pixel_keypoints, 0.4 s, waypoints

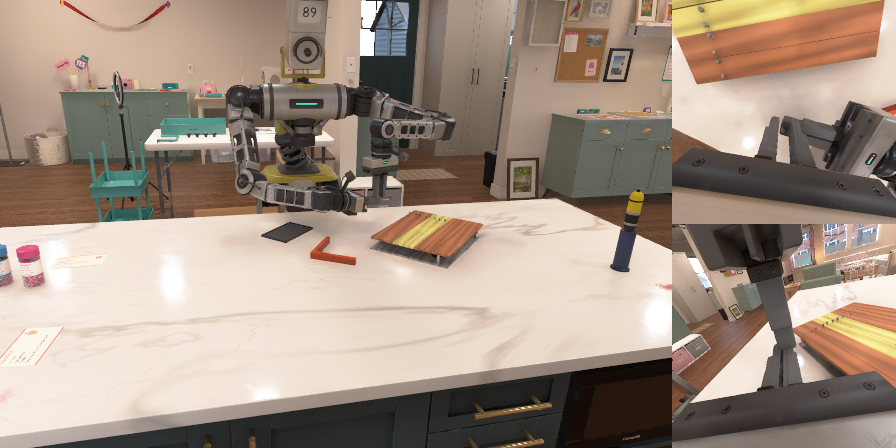R 126 -77 1573, 80 -4 59, 58 29 -76, 2. L 139 -98 1565, -2 94 34, -81 18 -55, 15. Base. Camera 559, 2 -94 -34

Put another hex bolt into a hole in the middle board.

R509464500537462498539464502 L544399500538454502545453498 B500500500
